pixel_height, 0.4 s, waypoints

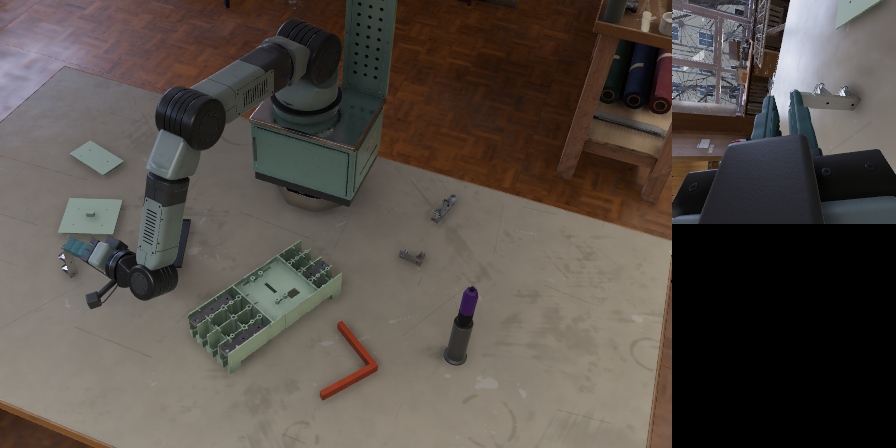R -495 1237 1113, -83 19 52, 37 89 27, 14. Camera 1347, 3 72 70, 100 -4 0

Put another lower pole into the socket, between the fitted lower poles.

R074254089476513550500
